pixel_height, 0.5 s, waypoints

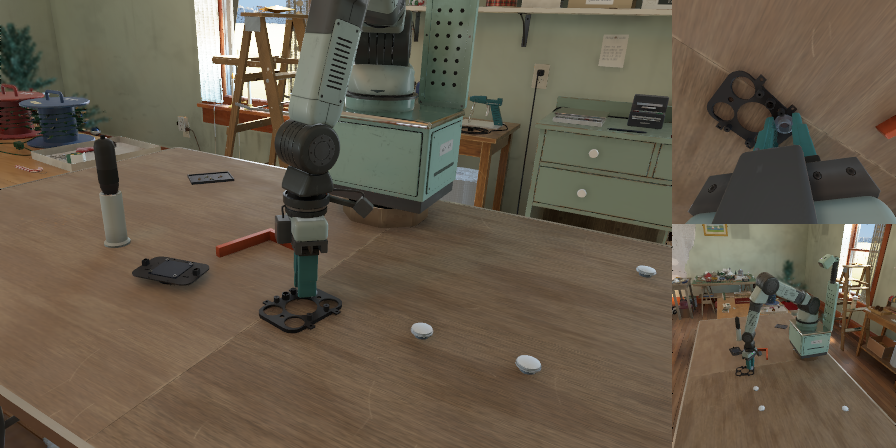R -39 392 725, -1 100 -2, -23 1 97, 24. Camera 414, 1 37 93, 100 -3 0

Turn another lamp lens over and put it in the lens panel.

R306275037501500499500
